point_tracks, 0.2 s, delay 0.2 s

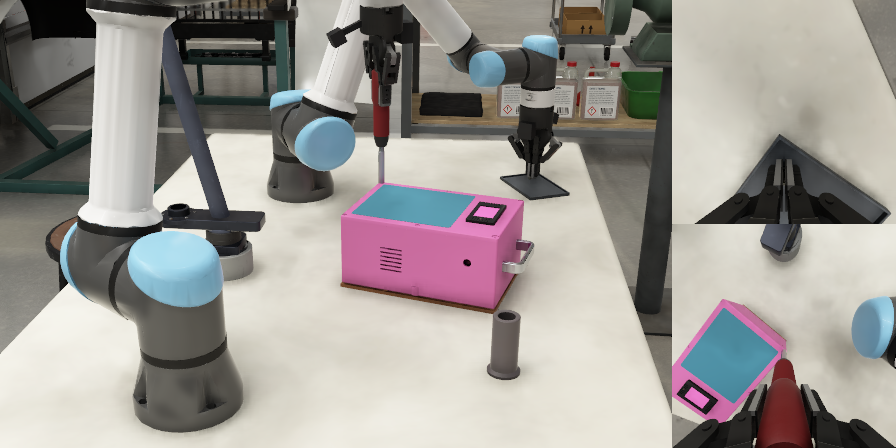R 80 -239 1582, 2 93 38, -28 -36 89, 37. L 451 -129 2036, 3 92 39, 79 22 -57, 2. Camera 690, -2 -92 -38
0: (380.3, 20.8, 1.536)
1: (385.3, 92.6, 1.556)
2: (375.0, 85.5, 1.607)
10: (535.2, 115.9, 1.989)
11: (536.3, 167.4, 2.030)
12: (527.6, 165.6, 2.042)

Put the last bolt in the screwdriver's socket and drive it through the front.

0: (379.7, 18.1, 1.535)
1: (383.9, 89.4, 1.559)
2: (375.3, 83.5, 1.602)
10: (535.3, 112.0, 1.985)
11: (536.1, 163.8, 2.026)
12: (528.0, 162.2, 2.037)
